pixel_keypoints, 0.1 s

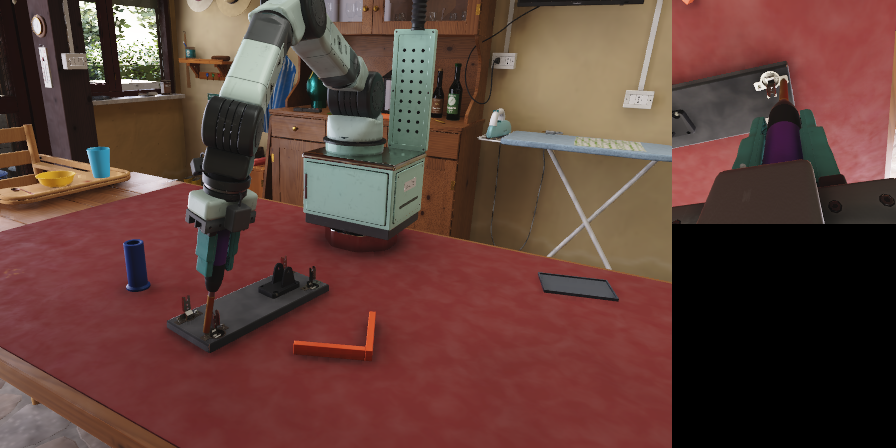R -191 63 780, -21 90 39, -63 18 -76, 30. Camera 1240, 2 -94 -33

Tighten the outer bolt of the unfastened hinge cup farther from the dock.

R389456501385558487374562515
